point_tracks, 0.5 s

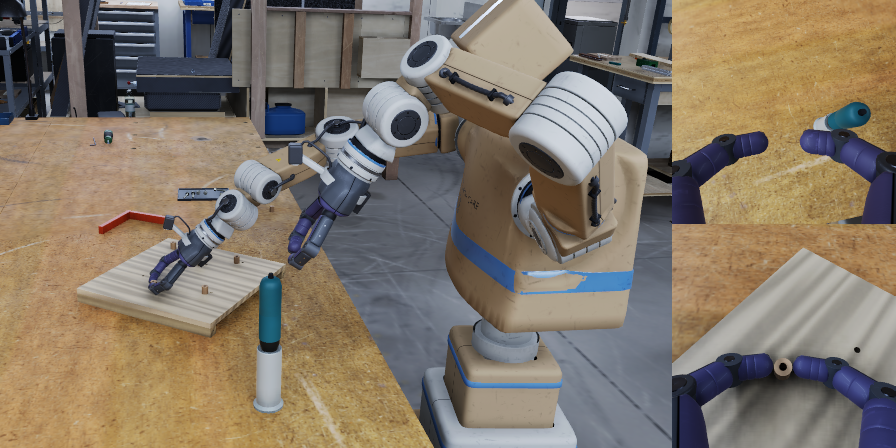R -376 125 1445, -76 65 7, -23 -36 90, 14, tips 0 -16 130, 0 14 130. L -61 46 956, -57 78 26, -6 -36 93, 23, tips 0 20 130, 0 -19 131. Base. Camera 1440, 5 -93 -35
0: (192.8, 246.8, 1.438)
1: (148.4, 289.1, 1.430)
2: (148.4, 281.6, 1.461)
3: (0.000, -0.016, 0.130)
4: (0.000, 0.014, 0.130)
10: (341.0, 186.4, 0.925)
11: (289.3, 251.4, 0.976)
12: (289.3, 264.4, 0.936)
13: (0.000, 0.020, 0.130)
14: (0.000, -0.019, 0.131)
base: (0.000, 0.000, 0.000)

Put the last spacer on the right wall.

0: (192.9, 245.3, 1.436)
1: (148.3, 288.6, 1.424)
2: (148.4, 279.2, 1.464)
3: (0.000, -0.021, 0.130)
4: (0.000, 0.019, 0.130)
10: (340.9, 186.5, 0.925)
11: (289.2, 251.5, 0.976)
12: (289.2, 264.4, 0.936)
